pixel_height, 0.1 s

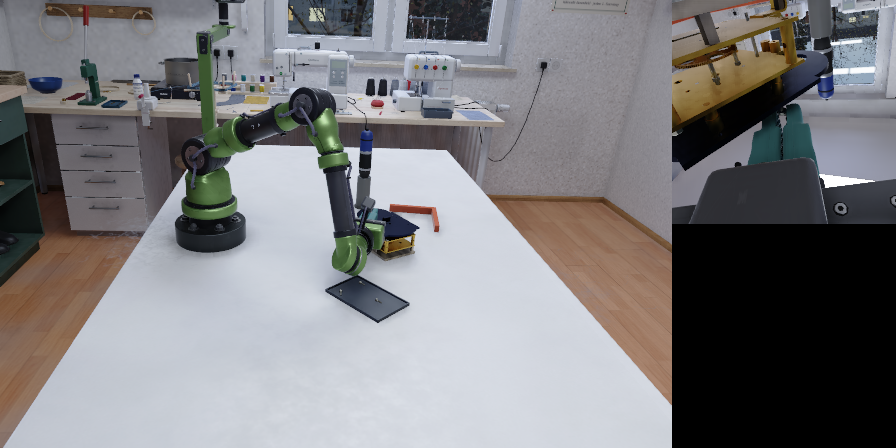R 104 480 1141, 26 -3 97, -97 0 26, 6. Camera 571, 2 41 91, 100 -4 0

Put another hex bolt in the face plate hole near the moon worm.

R370215089500500500494
